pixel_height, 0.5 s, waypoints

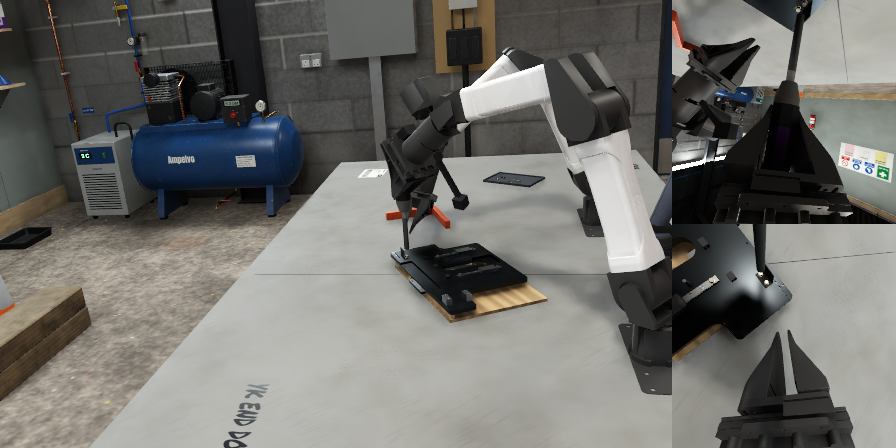R 112 483 1356, -38 81 -45, -92 -29 25, 11. L 97 375 1267, -48 61 63, -79 0 -61, 30. Camera 540, -3 32 95, 100 10 0

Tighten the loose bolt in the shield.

R407227057500500502501 L401195158499500500490
